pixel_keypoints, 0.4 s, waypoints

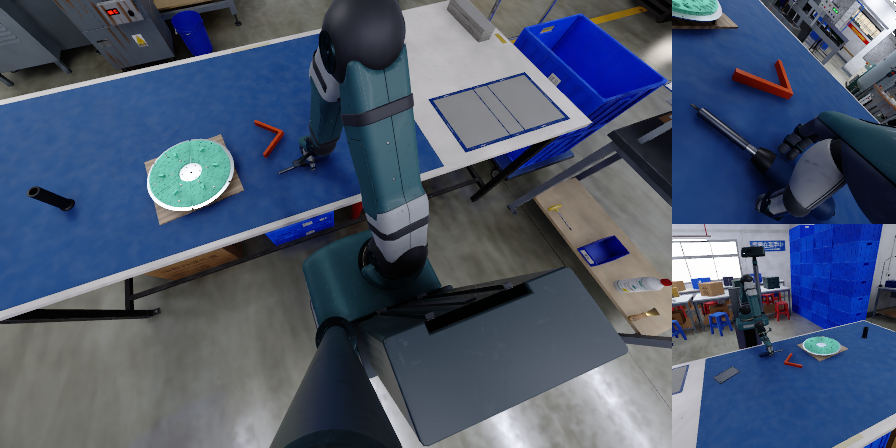R -103 -241 846, -3 38 93, -41 -85 33, 58, tips 15 10 125, 21 83 126, 4 83 125. Base. Camera 721, 0 -36 -93

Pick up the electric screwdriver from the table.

R469369500475413502469394497t500505500i500496500m500495500 B500500500
